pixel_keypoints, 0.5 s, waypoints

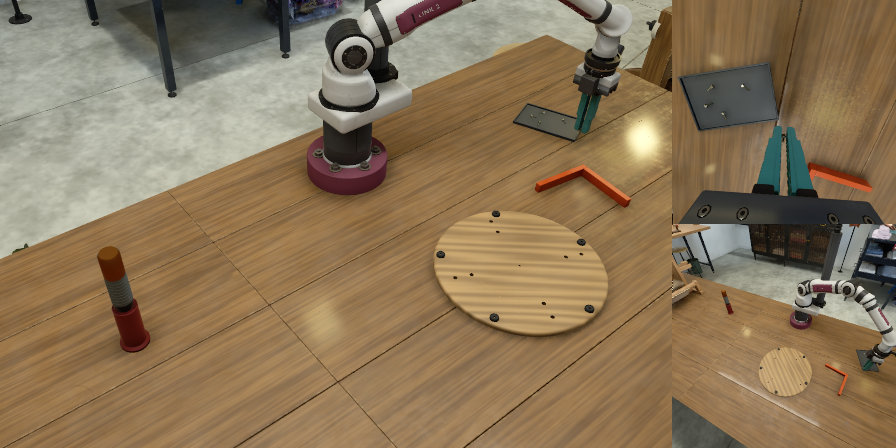R 545 -217 1469, 0 74 67, 69 48 -53, 6. Camera 867, 1 -75 -67

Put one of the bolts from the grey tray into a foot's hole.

R760346372758405386766413386
